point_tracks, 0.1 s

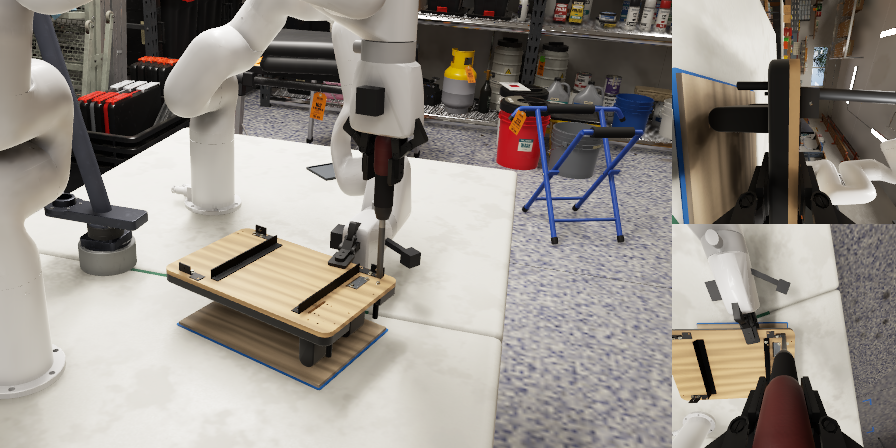R 68 -86 1021, -2 94 35, 84 21 -51, 33. L 9 71 1141, -38 39 -84, 4 -90 -44, 23. Camera 610, 5 -91 -40
0: (385.9, 80.7, 0.978)
1: (366.2, 160.6, 1.034)
2: (397.9, 166.8, 1.007)
10: (366.2, 236.4, 1.242)
11: (341.3, 254.8, 1.132)
12: (340.3, 278.0, 1.151)

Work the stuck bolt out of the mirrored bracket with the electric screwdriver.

0: (389.6, 78.9, 0.981)
1: (379.0, 160.0, 1.031)
2: (388.4, 163.3, 1.016)
10: (365.6, 235.6, 1.238)
11: (340.0, 261.1, 1.134)
12: (339.6, 271.9, 1.143)
